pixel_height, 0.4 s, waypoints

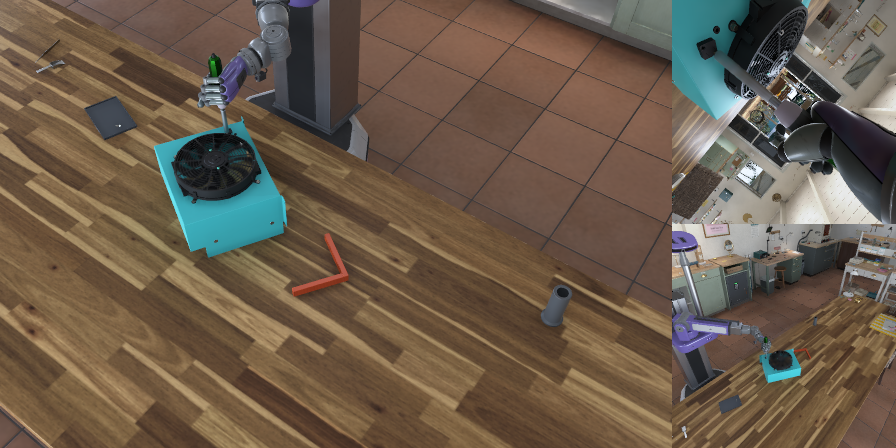R -327 1076 1270, -99 10 -8, 9 12 -99, 0, tips 35 64 102, 19 32 74, 5 29 74, -9 26 68, -20 28 64. Base. Camera 1344, 0 77 63, 100 0 0

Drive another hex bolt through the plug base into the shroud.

R192093267500500501500t499501499i500499498r500500500l503501493 B500500500
